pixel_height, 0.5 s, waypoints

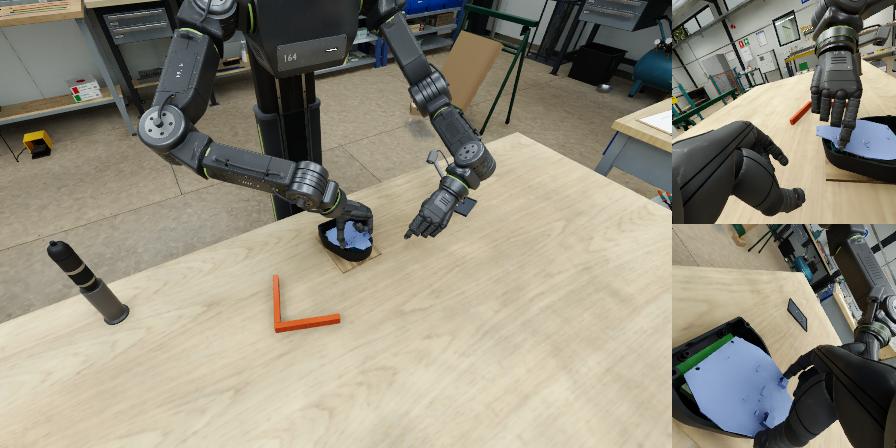R 42 551 525, 14 97 -20, 84 -1 55, 44, tips 13 1 104, 13 77 106, 5 36 62, -8 33 55, -18 33 50. L 163 535 529, -45 89 3, 43 19 88, 18, tips 13 -18 104, 12 -61 105, 5 -37 62, -8 -34 56, -18 -33 50. Base. Camera 617, -1 70 72, 100 1 0

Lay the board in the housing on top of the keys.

R356235066500500500491t500508500i500497500m500500499r500500500l500500500 L409229082500500500499t500500500i500500500m500500500r500500500l500500500 B500500500
